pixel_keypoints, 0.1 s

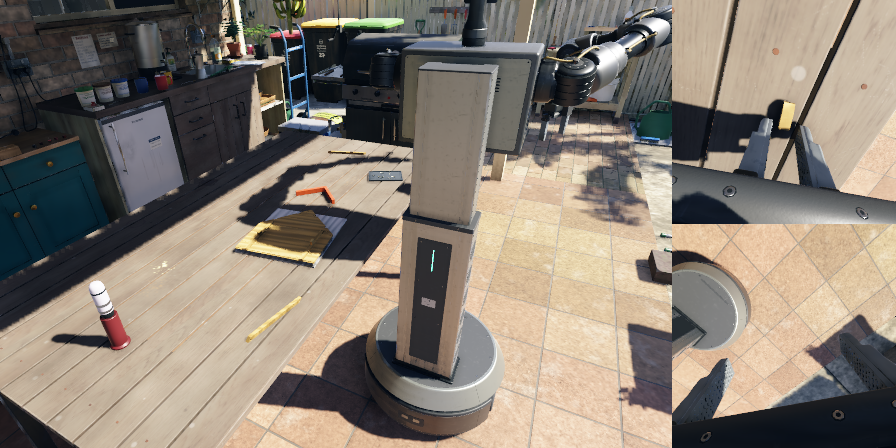R 809 -337 1532, 4 86 51, 84 -31 45, 110. L 404 -328 1969, 4 86 51, 93 15 -32, 26. Base. Camera 767, -4 -86 -51

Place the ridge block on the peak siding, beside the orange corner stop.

L584361500584398503580396498
